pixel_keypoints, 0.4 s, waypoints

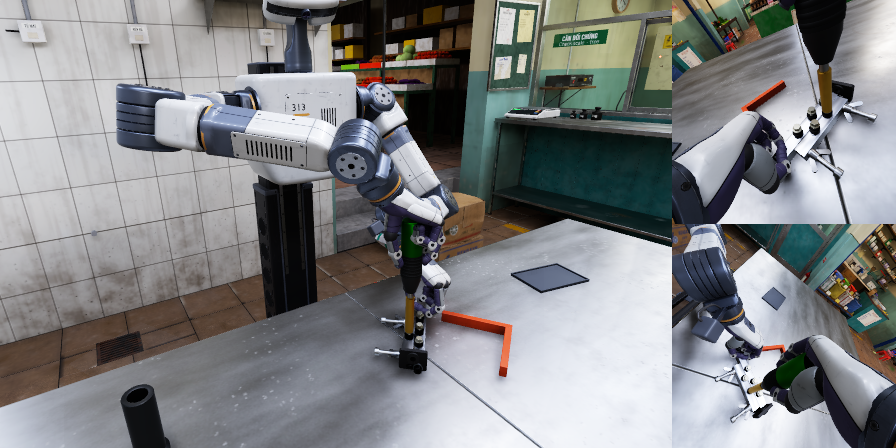R 127 58 677, 4 93 36, 93 -16 32, 28, tips 16 26 124, 24 68 125, 7 69 124, -10 43 56, -22 41 51. L 173 190 815, -14 98 13, -76 -19 62, 0, tips 18 -44 101, 20 -51 104, 7 -45 62, -10 -43 56, -22 -41 51. Camera 474, -2 -94 -35

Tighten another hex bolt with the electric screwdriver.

R575454500565558504581552497t504535486i497482494m499482492r500500500l501499500 L593563507577643512589650508t500498502i500504501m500500501r500500500l500500500
